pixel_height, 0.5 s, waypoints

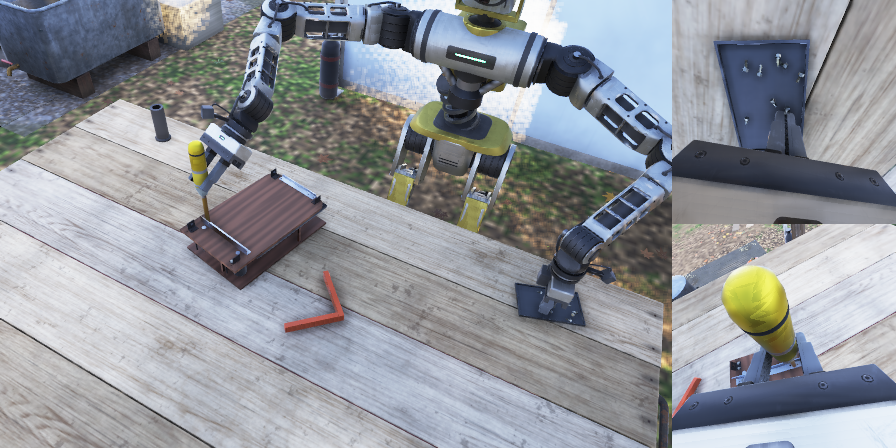R -260 717 852, -56 63 -54, -69 1 72, 33. L 532 905 682, 0 100 0, -39 0 -92, 2. Base. Camera 921, 4 70 71, 100 -6 0

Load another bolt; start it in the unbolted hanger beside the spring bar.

R199182199501500499490 L548299042499501500498 B500500500
